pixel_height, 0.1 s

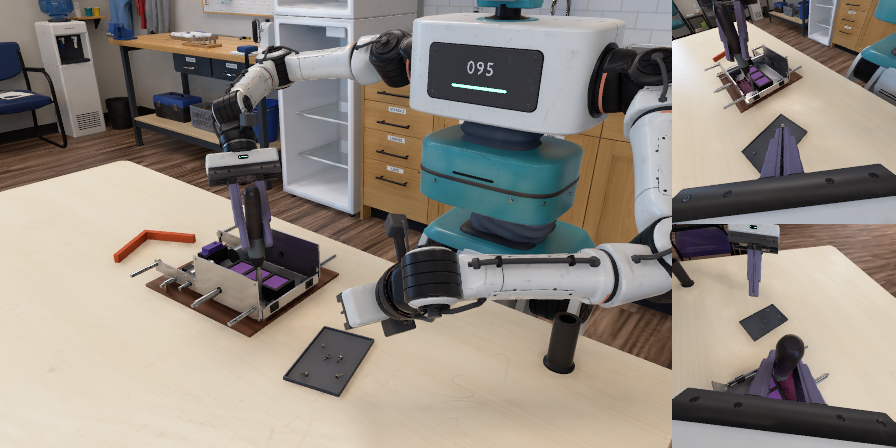R -145 430 864, 20 76 -61, -95 0 -32, 30. L 26 480 700, -29 67 69, 92 0 39, 2. Base. Camera 577, 0 42 91, 100 1 0

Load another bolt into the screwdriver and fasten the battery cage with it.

R256239150500500500470 L355316097500500500499 B500500500
